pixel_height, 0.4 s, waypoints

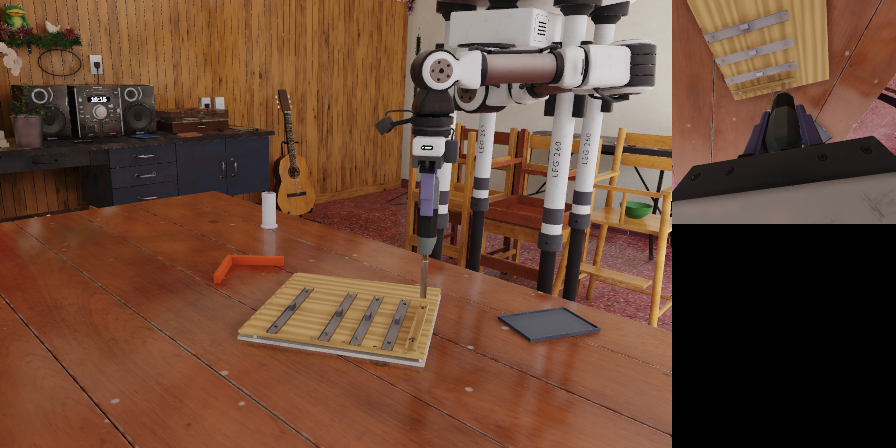R 162 221 926, 1 100 0, 27 0 96, 34. Base. Camera 439, 0 27 96, 100 -2 0

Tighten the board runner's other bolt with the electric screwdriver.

R421213217500500500466 B500500500
